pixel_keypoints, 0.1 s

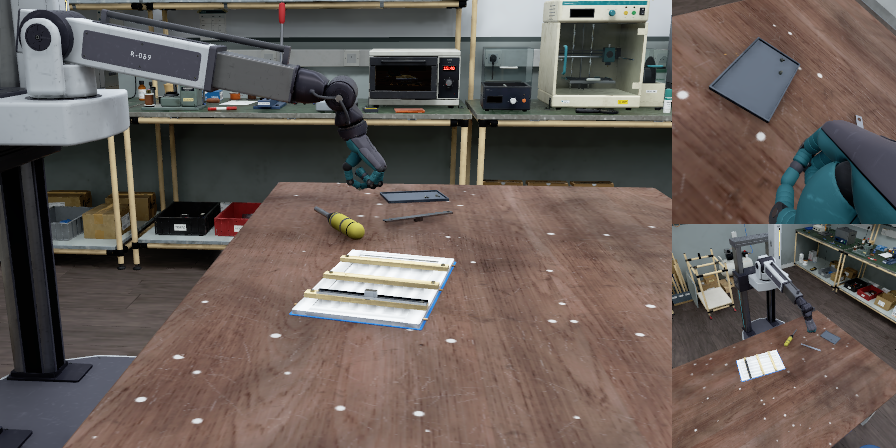R 50 -73 1674, -33 89 32, 94 30 14, 0, tips 18 43 103, 20 54 102, 7 33 72, -8 29 65, -17 31 58. Base. Camera 1165, 0 -97 -26

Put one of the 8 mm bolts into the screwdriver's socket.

R534381490510451490518455491t500503498i500498499m500500500r500500498l500500500
